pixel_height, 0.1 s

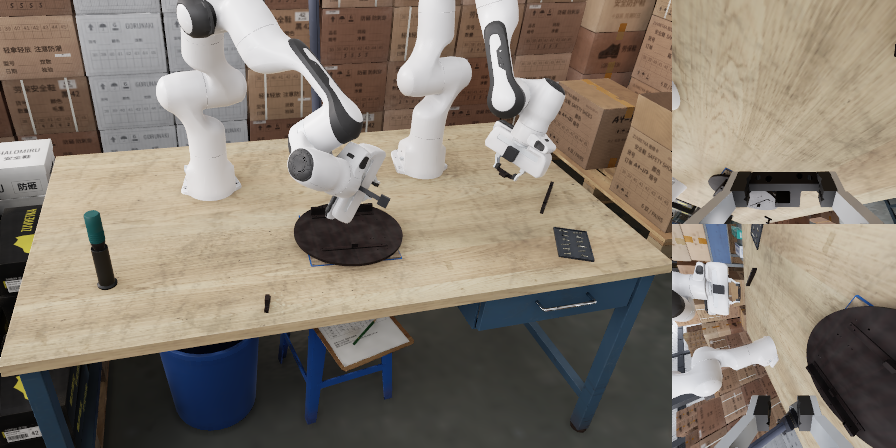R 119 744 1280, 61 53 58, -43 84 -32, 22. L 549 827 1560, -30 95 -2, 68 20 -70, 53. Camera 961, 2 56 83, 100 -4 0

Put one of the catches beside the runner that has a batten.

R371188215501501500500 L497173141496502505490
